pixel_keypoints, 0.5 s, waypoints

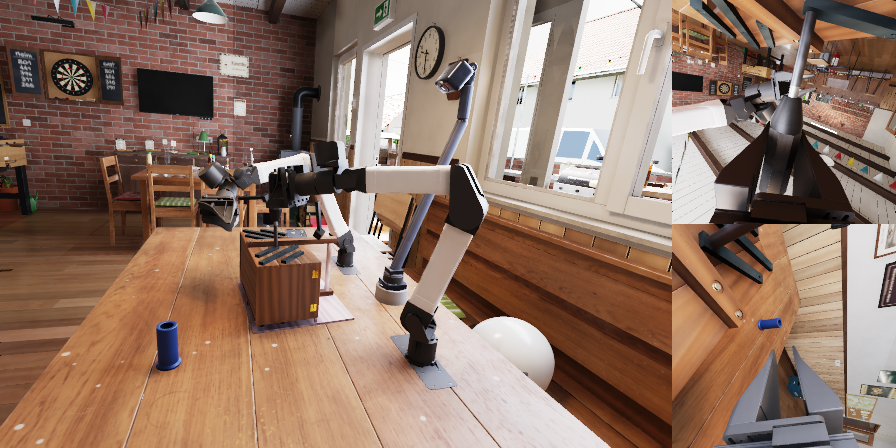R -286 2 945, 3 58 -81, 3 -81 -58, 22. L -163 -51 923, -90 3 44, -43 20 -88, 34. Camera 483, 7 -97 -24

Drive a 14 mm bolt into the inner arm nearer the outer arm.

R396465568381510587379495585 L477465500432472505442468495
